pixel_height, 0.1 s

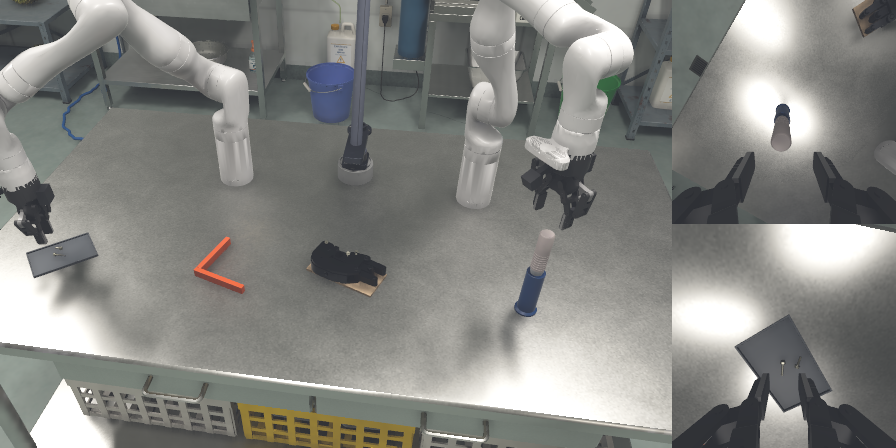R -681 895 1058, 6 100 -1, -2 1 100, 32. L 415 704 893, 0 100 0, -48 0 88, 62. Camera 978, 0 64 77, 100 0 0

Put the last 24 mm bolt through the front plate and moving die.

R042232076501507499500
